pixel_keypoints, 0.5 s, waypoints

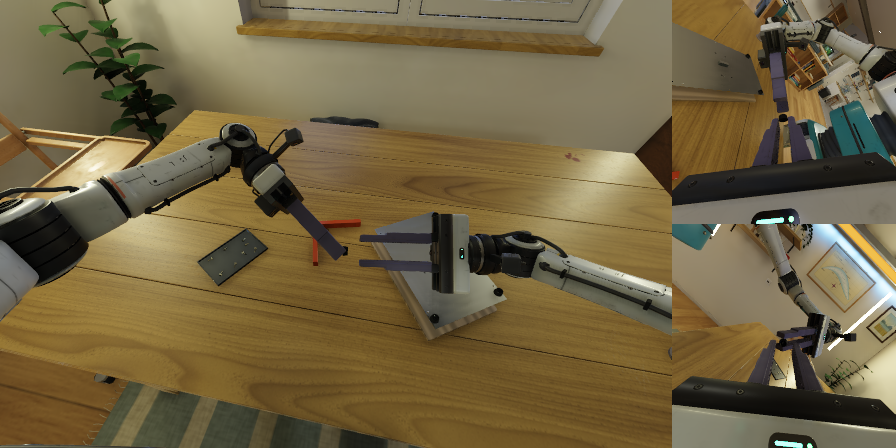R 52 46 473, -100 -3 2, 3 -99 10, 30. L 0 46 474, 69 72 -8, -2 -9 -100, 17. Base. Camera 1351, 0 -65 -76

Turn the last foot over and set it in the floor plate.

R584541504514560503515517504 L453464500499538506499538495
